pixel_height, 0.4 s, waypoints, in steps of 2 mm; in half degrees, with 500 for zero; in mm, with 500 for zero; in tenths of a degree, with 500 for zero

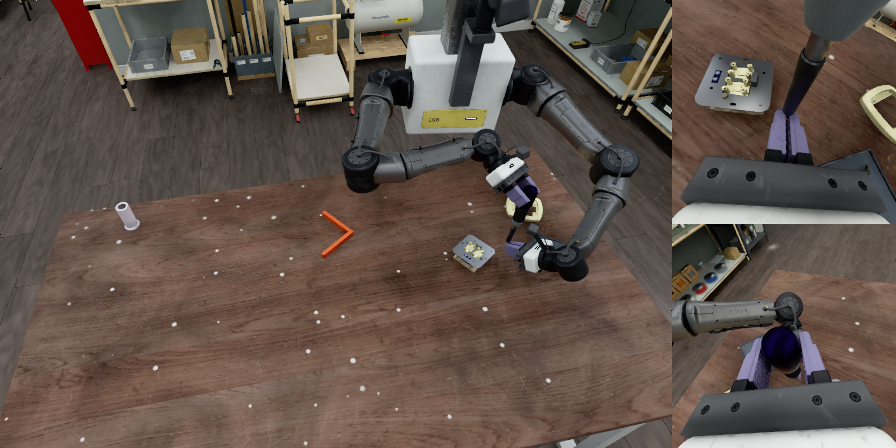R 478 804 792, 59 43 -68, -76 0 -65, 37. L 491 1007 778, -57 48 67, 76 0 65, 3. Base. Camera 1824, -2 75 66, 100 2 0

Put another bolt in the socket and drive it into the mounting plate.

R526196509500500500490 L511247410500473501498 B500500500
